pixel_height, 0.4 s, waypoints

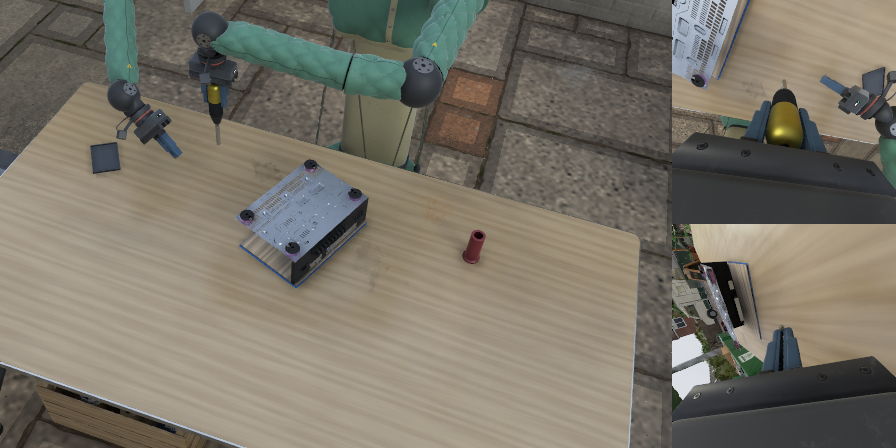R -347 1454 1442, 68 61 -41, -58 79 22, 2. L -221 1228 1418, 0 100 0, -95 0 31, 37. Base. Camera 1554, 6 77 64, 100 -7 0

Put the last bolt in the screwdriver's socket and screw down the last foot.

R187151111456471503503 L215098327500500500465 B500500500
